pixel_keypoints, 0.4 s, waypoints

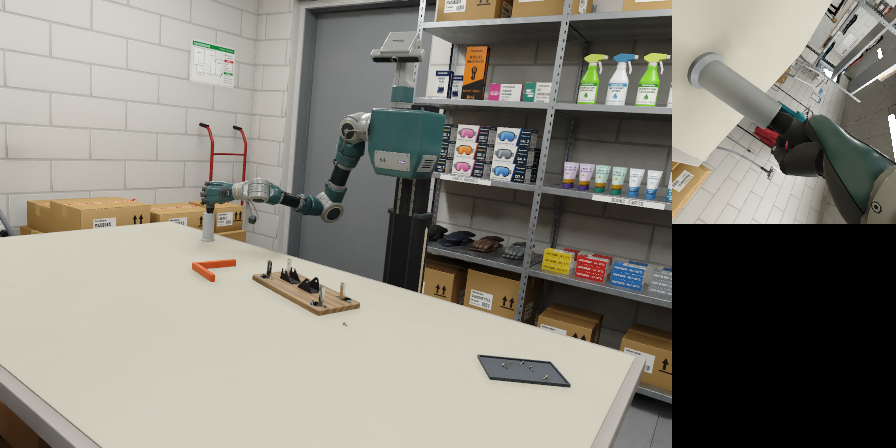R -474 -99 1853, -68 -6 73, -73 13 -67, 0, tips 35 64 102, 20 39 66, 6 38 66, -9 35 60, -23 34 56. Base. Camera 420, 9 -98 -18

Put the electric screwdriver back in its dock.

R386462501371460501366461501t500501499i500509491m500507492r499510496l500506492 B500500500
